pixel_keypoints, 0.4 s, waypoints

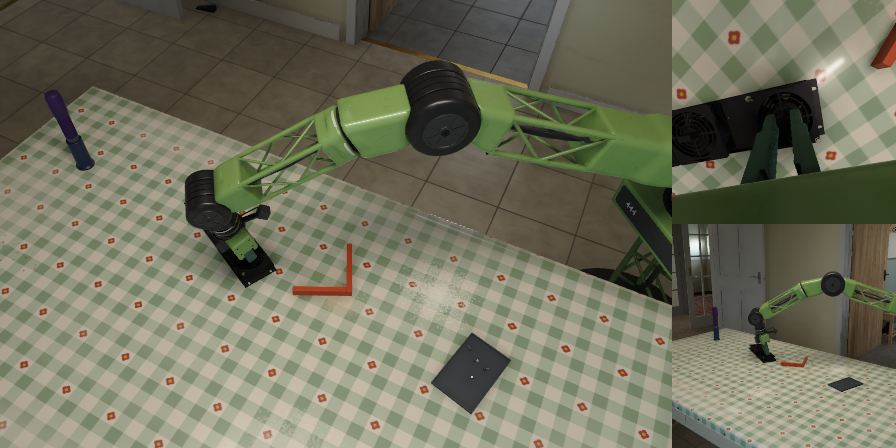R -197 72 1293, 20 49 85, 61 62 -50, 17. Base. Camera 1084, 0 -63 -78

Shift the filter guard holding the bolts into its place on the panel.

R395508500408536502419555498 B500500500
